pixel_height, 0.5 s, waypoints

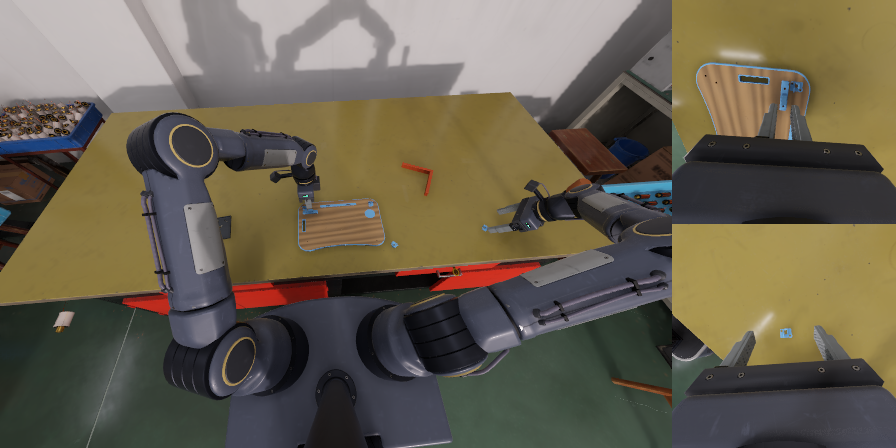R 552 654 403, -36 88 29, 63 0 78, 85. L -97 642 472, 0 100 0, -9 0 100, 19. Base. Camera 719, 0 86 51, 100 0 0

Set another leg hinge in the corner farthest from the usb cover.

R491217061468500459500 L308201077 B500500500
